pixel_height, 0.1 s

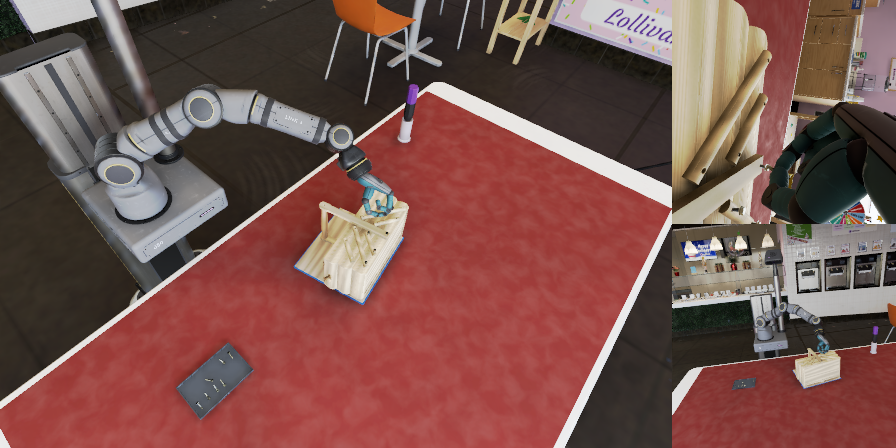R 115 763 615, -4 74 -67, 100 1 -5, 0, tips 15 34 90, 16 44 92, 6 37 58. Base. Camera 946, 1 79 61, 100 -1 0

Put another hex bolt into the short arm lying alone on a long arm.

R377218180500499500501t500501500i500498499m500500500 B500500500
